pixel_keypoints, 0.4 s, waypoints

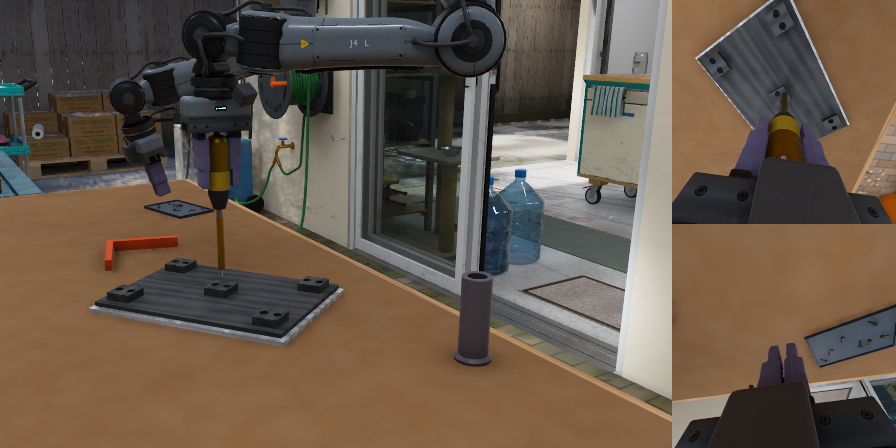R -376 -76 1519, 24 89 39, -54 -21 82, 8. L -178 -69 1064, -1 97 26, 89 -11 44, 35. Base. Camera 400, 1 -97 -26

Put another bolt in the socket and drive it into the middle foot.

R308371557328446555324442557 L379310500397429498368432502 B500500500
